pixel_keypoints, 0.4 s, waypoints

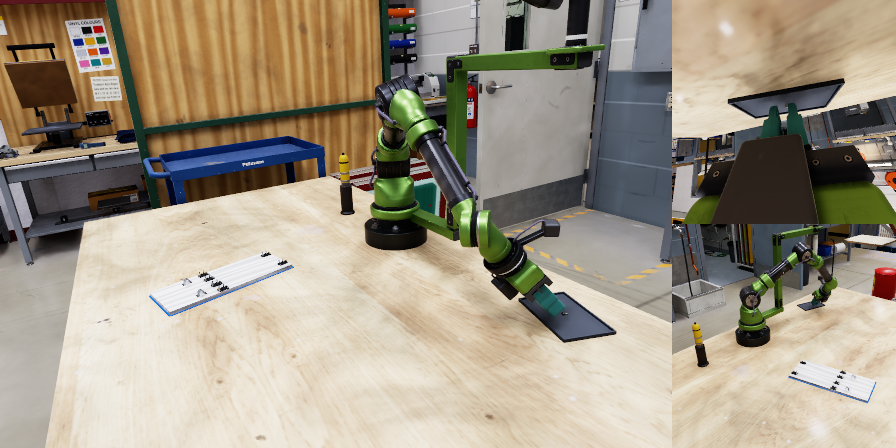R 385 144 824, 71 62 32, -14 -32 94, 13. Camera 473, -8 -94 -33

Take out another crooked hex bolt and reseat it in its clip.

R665599523729623508717610508
